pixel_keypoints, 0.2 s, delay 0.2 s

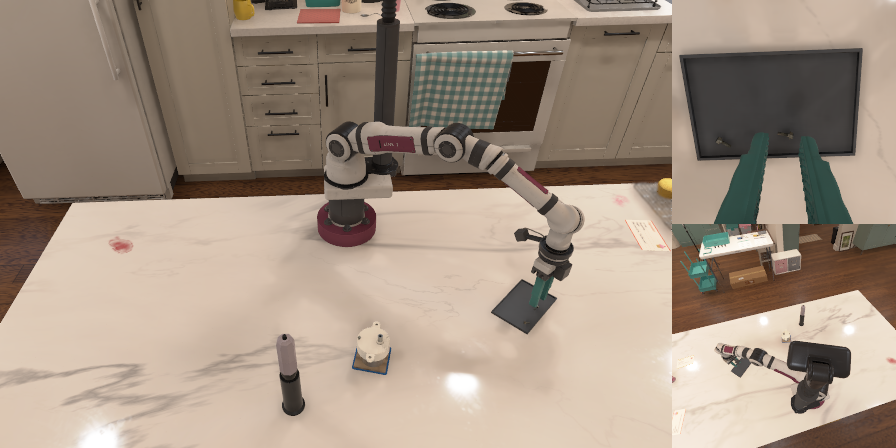R 482 177 1212, 2 77 64, 78 -41 47, 24. Camera 964, -2 -77 -64

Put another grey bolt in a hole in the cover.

R711559504694617505703607503
